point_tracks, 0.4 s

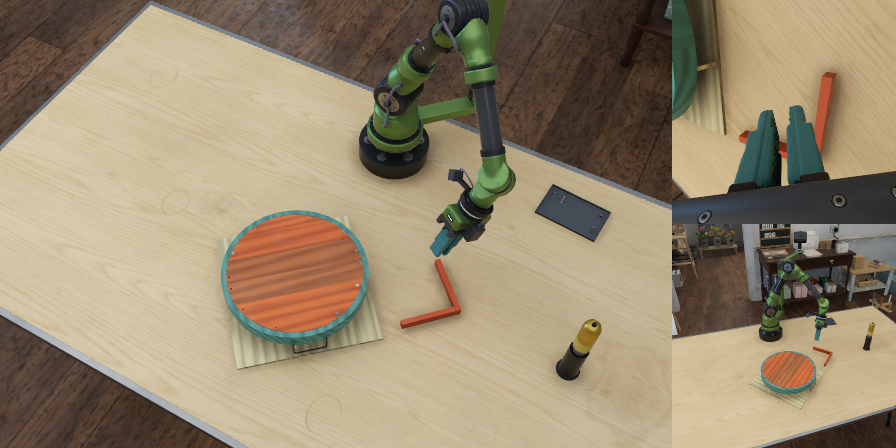R 220 50 1619, -40 63 66, 79 -13 60, 12. Camera 1468, -1 -56 -83
0: (469.3, 210.1, 1.539)
1: (434.3, 248.0, 1.609)
2: (445.0, 245.7, 1.629)

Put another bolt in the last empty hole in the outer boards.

0: (509.3, 205.7, 1.550)
1: (479.7, 243.6, 1.631)
2: (493.1, 243.8, 1.641)
